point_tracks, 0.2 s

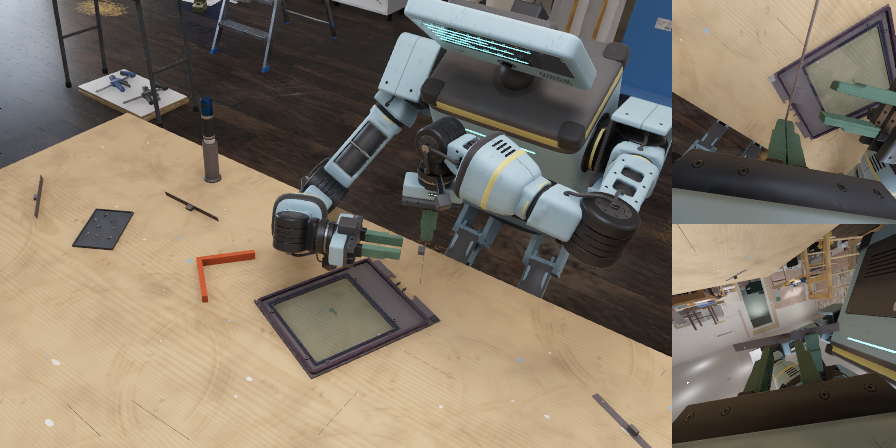R 115 45 1299, 98 14 -14, 20 -58 79, 30. L 179 18 1321, -4 80 60, -98 -14 13, 0. Base. Camera 989, 4 -80 -59
0: (333.7, 237.2, 1.315)
1: (392.9, 254.2, 1.279)
2: (396.1, 238.6, 1.319)
10: (433.8, 180.7, 1.249)
11: (421.2, 231.2, 1.322)
12: (431.3, 232.6, 1.320)
base: (0.000, 0.000, 0.000)

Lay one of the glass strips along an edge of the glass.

0: (343.2, 239.0, 1.312)
1: (403.0, 255.4, 1.276)
2: (405.7, 239.7, 1.316)
10: (433.9, 180.6, 1.249)
11: (421.2, 231.1, 1.322)
12: (431.5, 232.6, 1.319)
